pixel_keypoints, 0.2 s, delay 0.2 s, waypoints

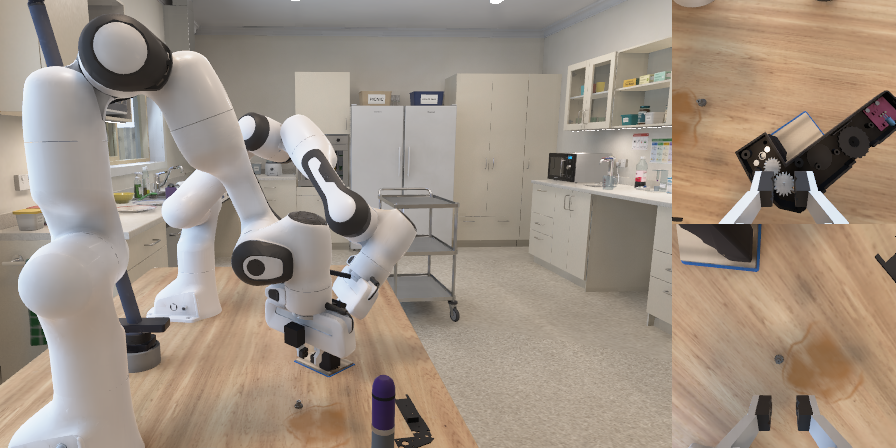R -53 256 949, -1 95 31, 80 19 -57, 20. L 1 215 1136, -59 81 0, -21 -15 97, 17. Camera 524, 0 -99 -16

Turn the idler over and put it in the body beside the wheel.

R462648533454730512470737517 L529573500498632497501638503
